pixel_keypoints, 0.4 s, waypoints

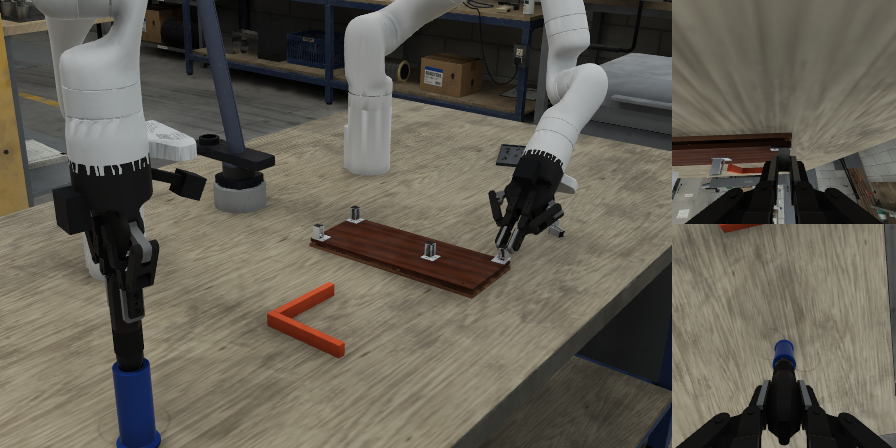R -216 69 833, 0 92 39, 62 30 -72, 28. L 281 21 1317, -44 84 -32, 80 20 -57, 12. Camera 571, 1 -92 -38

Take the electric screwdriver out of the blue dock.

R277433499285593488293603512 L700434503677522502666518497
